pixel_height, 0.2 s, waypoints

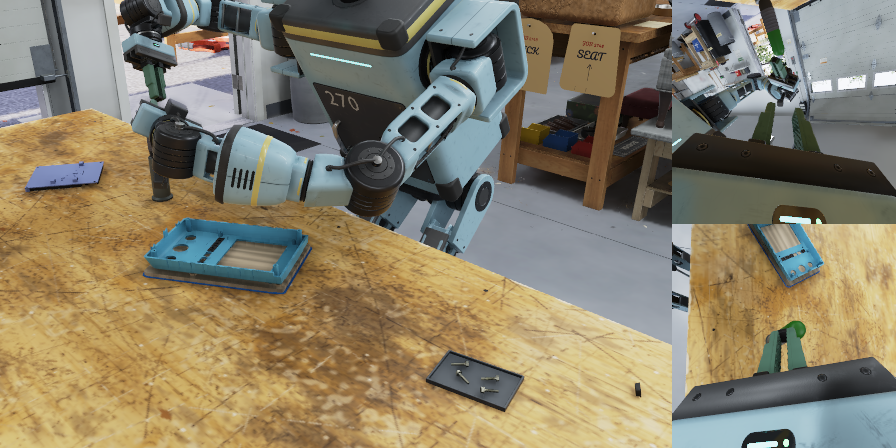R -392 365 1413, 22 77 -60, -55 -41 -73, 10. L -320 334 1170, -33 -4 94, -81 -51 -30, 25. Base. Camera 597, 0 44 90, 100 1 0

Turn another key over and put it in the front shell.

R154085259484504490497 L156090294526499508500 B500500500
